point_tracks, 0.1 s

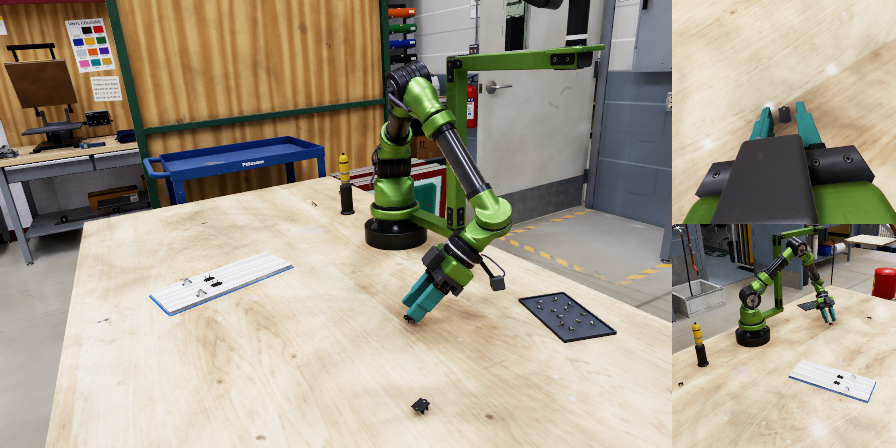R 145 155 860, -60 76 23, -5 -33 94, 34. Camera 473, -8 -94 -33
0: (455.3, 258.0, 0.832)
1: (415.9, 313.3, 0.834)
2: (409.8, 298.9, 0.885)

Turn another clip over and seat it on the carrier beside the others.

0: (455.2, 262.1, 0.835)
1: (416.0, 317.2, 0.837)
2: (409.8, 302.6, 0.888)
